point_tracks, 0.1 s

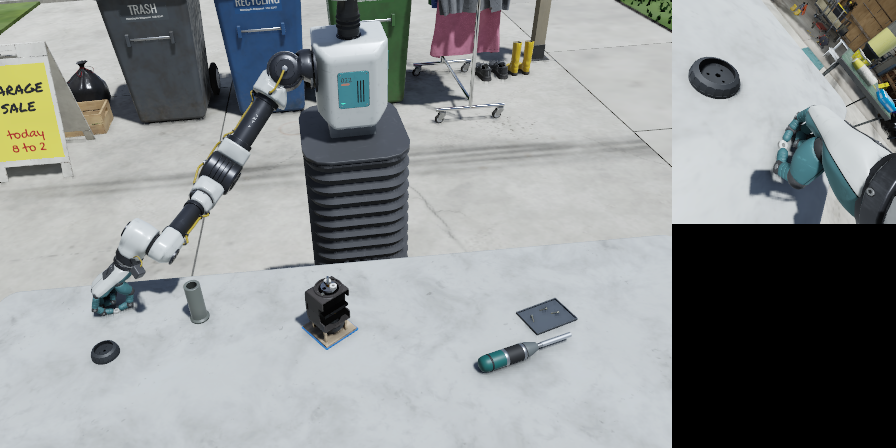R -553 223 1456, 5 81 58, -93 25 -26, 4, tips 18 33 106, 19 59 108, 7 44 70, -10 40 62, -21 39 55. Base. Camera 1750, -6 -81 -58
0: (102.4, 274.9, 1.387)
1: (120.9, 309.8, 1.459)
2: (111.2, 312.5, 1.453)
3: (0.018, 0.033, 0.106)
4: (0.019, 0.059, 0.108)
5: (0.007, 0.044, 0.070)
6: (-0.010, 0.040, 0.062)
7: (-0.021, 0.039, 0.055)
base: (0.000, 0.000, 0.000)

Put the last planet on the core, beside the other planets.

0: (102.0, 274.7, 1.386)
1: (119.8, 309.8, 1.458)
2: (111.7, 312.1, 1.452)
3: (0.018, 0.035, 0.105)
4: (0.019, 0.057, 0.106)
5: (0.007, 0.044, 0.067)
6: (-0.010, 0.041, 0.059)
7: (-0.021, 0.039, 0.054)
